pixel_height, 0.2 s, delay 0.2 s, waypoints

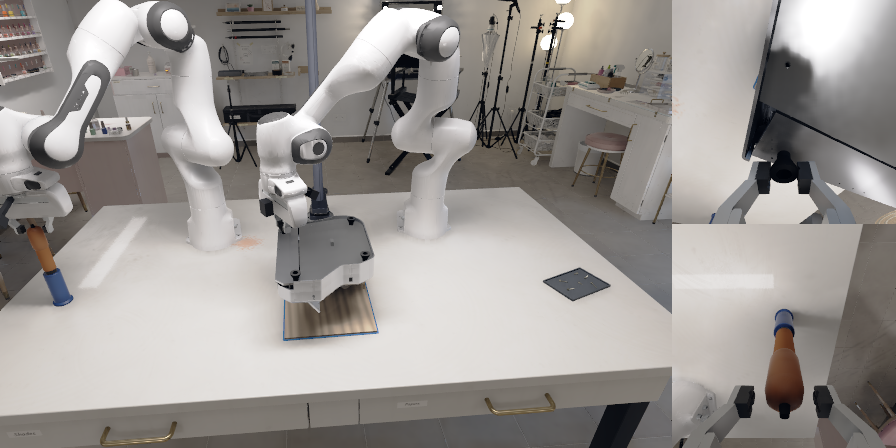R -750 470 886, 0 100 0, -100 0 -7, 51. L -147 506 948, 1 100 -1, 56 -1 -83, 22. Camera 695, -1 47 88, 100 2 0

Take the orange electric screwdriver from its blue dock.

R036235204500500500497 L282225188501500501478
